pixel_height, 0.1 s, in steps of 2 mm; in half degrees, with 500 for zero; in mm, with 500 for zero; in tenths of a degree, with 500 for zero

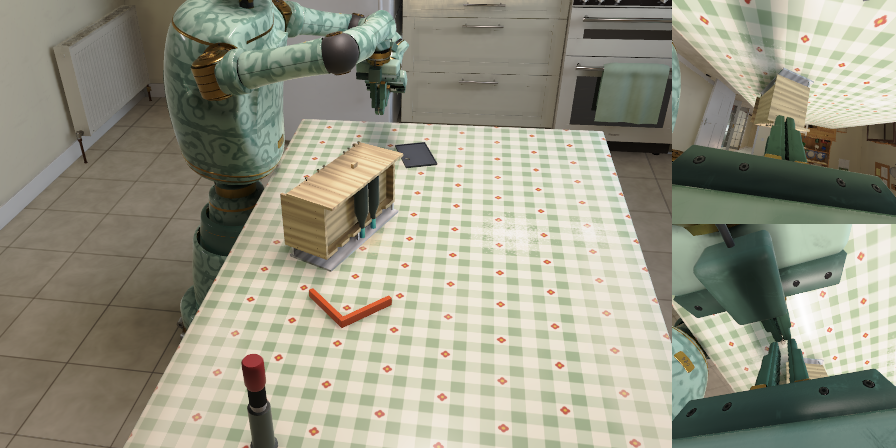R 88 743 1778, 0 100 0, 96 0 -28, 12. L 93 769 1795, -23 57 -79, 96 0 -28, 2. Base. Camera 1723, -2 54 84, 100 4 0

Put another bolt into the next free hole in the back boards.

R377104488500500500500 L379109477500500500499
